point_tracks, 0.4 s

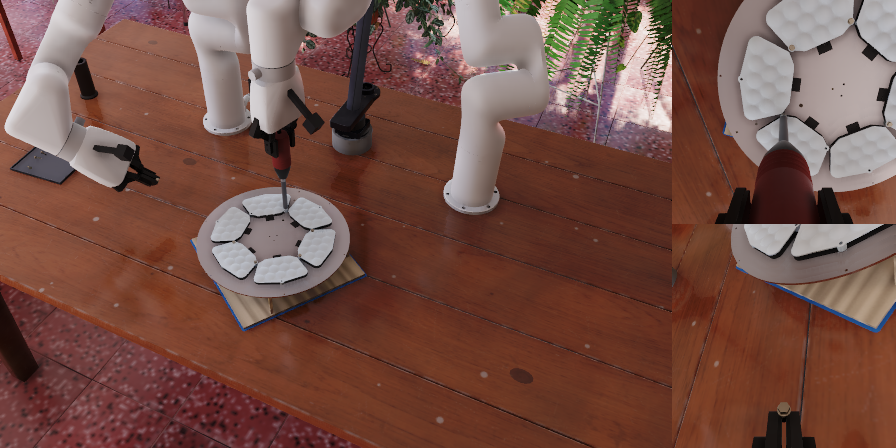R -402 -100 1392, 76 39 52, -28 92 -28, 2. L -108 -162 1256, 0 71 70, -67 53 -53, 36. Camera 1015, 0 -71 -70
0: (90.9, 150.6, 1.329)
1: (146.9, 171.1, 1.395)
2: (143.2, 180.5, 1.388)
10: (274.4, 84.6, 1.172)
11: (268.0, 145.3, 1.241)
12: (289.0, 131.8, 1.271)

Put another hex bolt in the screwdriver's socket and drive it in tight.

0: (120.4, 167.5, 1.306)
1: (178.6, 184.7, 1.361)
2: (177.3, 191.8, 1.348)
10: (274.8, 86.1, 1.176)
11: (275.0, 142.2, 1.254)
12: (282.5, 137.5, 1.265)
